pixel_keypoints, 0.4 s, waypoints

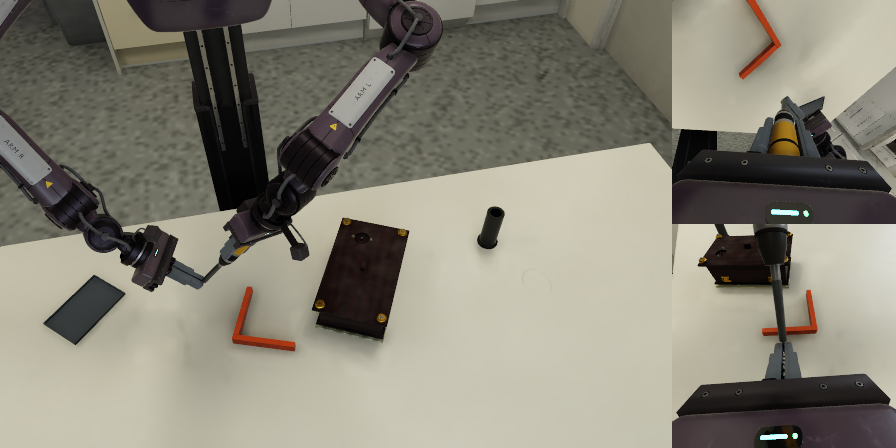R -285 118 1198, 75 48 46, -11 76 -64, 2. L -190 48 1100, -56 49 67, -65 24 -72, 30. Base. Camera 1100, -1 -64 -77

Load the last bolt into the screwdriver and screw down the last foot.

R309544500363572504359594496 L429489500394539510403534491 B500500500
